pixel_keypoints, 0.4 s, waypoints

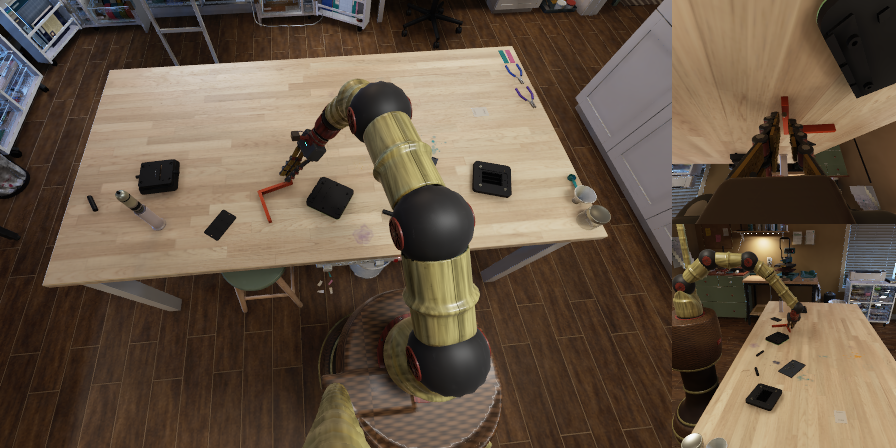R -171 -176 1077, -61 55 57, 39 83 -39, 13. Base. Camera 963, 0 -42 -91

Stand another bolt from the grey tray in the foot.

R482401554453421510456432510 B500500500
